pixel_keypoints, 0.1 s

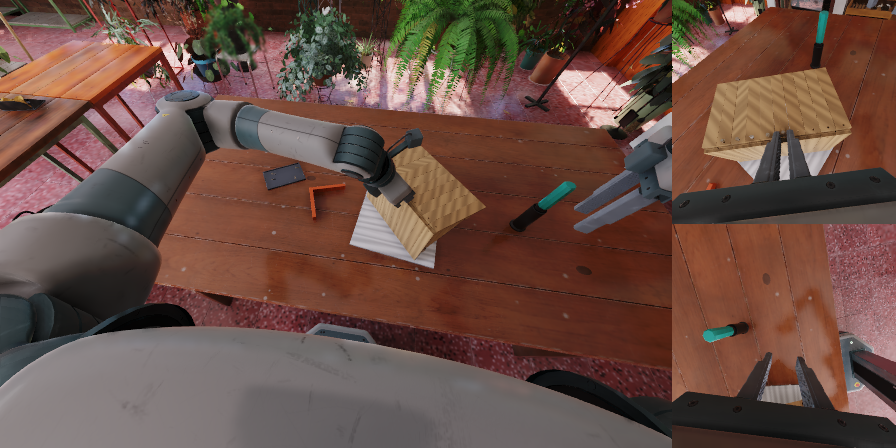R 512 -15 460, 0 53 85, -50 74 -46, 44. L 182 -76 586, 56 17 81, 46 76 -47, 12. Base. Camera 641, 0 -53 -85

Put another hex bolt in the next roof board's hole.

R817426500 L551432497573463495563447501 B500500500
